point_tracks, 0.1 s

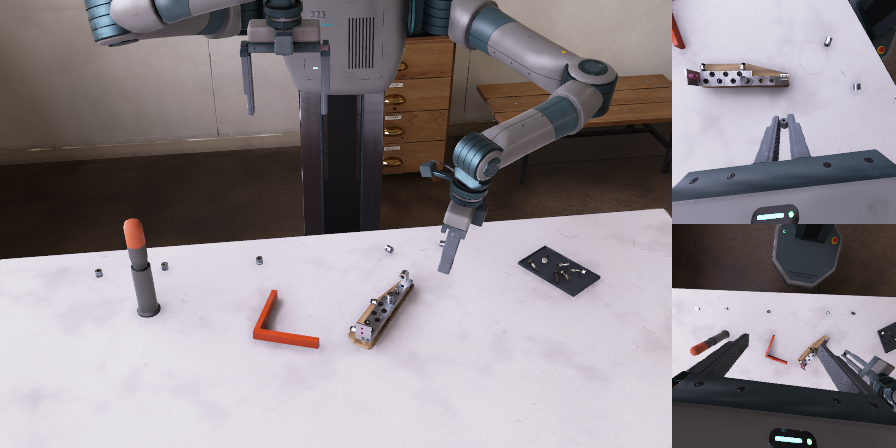R -92 -225 1450, 0 82 57, 100 -1 1, 128. L 222 80 1525, -13 78 61, 34 -54 77, 15. Base. Camera 1032, -1 -82 -57
0: (284.1, 46.2, 1.381)
1: (248.2, 106.3, 1.449)
2: (325.4, 105.6, 1.450)
10: (459.0, 215.9, 1.451)
11: (447.1, 257.6, 1.538)
12: (443.1, 267.6, 1.512)
base: (0.000, 0.000, 0.000)

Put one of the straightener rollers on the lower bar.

0: (284.0, 46.4, 1.381)
1: (248.0, 106.4, 1.449)
2: (325.3, 105.8, 1.450)
10: (463.9, 226.5, 1.426)
11: (430.6, 263.6, 1.506)
12: (430.2, 273.7, 1.479)
